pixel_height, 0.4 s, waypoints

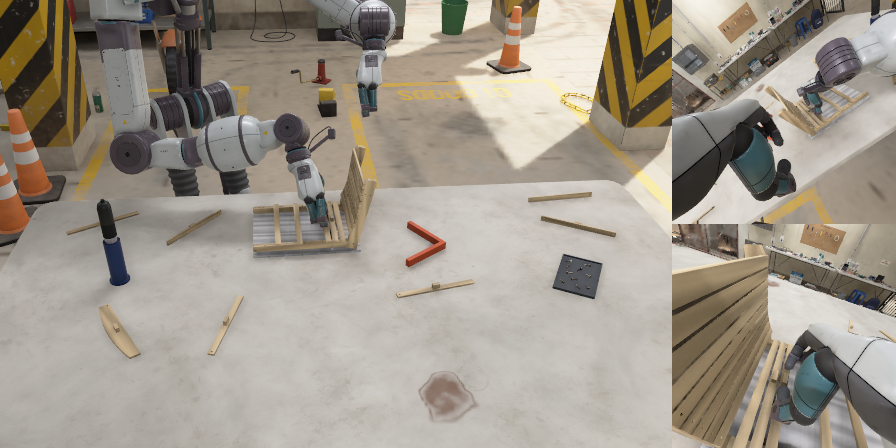R -28 929 1453, 28 96 -2, 2 -3 -100, 19, tips 24 29 133, 26 83 136, 9 55 89. L 86 731 1703, 0 100 0, 0 0 100, 15, tips 24 -33 133, 26 -82 135, 9 -55 93. Base. Camera 966, 0 54 84, 100 0 0

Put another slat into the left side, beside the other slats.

R323216047500500500496t500504500i500500500m500499503 L365112236500500500499t500500500i500500500m500500500
